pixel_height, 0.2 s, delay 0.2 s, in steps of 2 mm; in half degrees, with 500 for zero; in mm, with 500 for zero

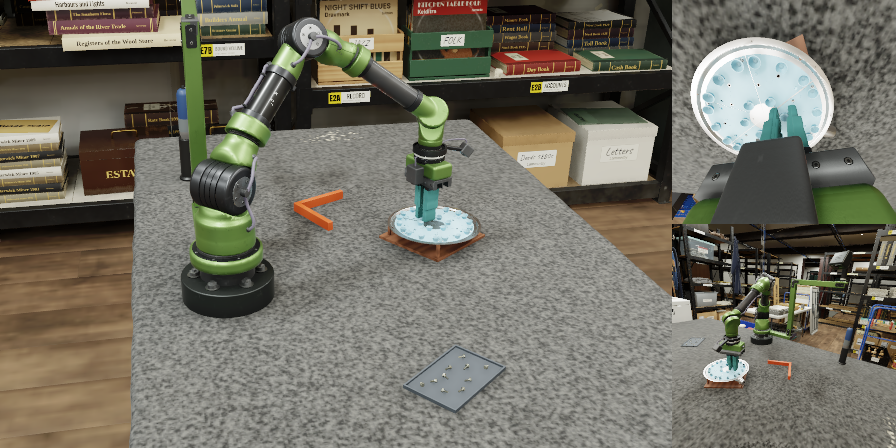R 195 723 1584, -1 100 0, -56 0 83, 13. Camera 1534, 0 43 90, 100 -1 0

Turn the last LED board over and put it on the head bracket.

R424213405500500500515
